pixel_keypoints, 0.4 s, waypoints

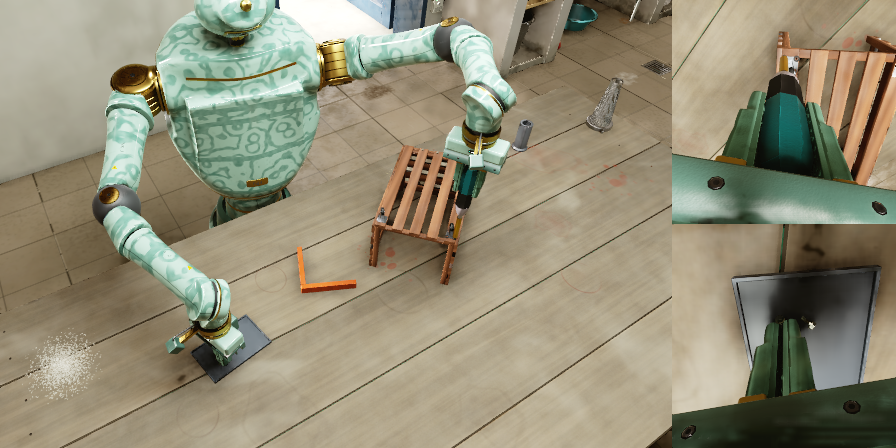R -239 284 1146, -1 70 72, -78 -46 43, 1. L 265 -74 1091, -1 69 72, -88 -35 33, 29. Base. Camera 1038, 1 -70 -72

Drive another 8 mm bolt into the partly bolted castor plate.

R379651501390700502385695500 L640378505624445500633450509 B500500500
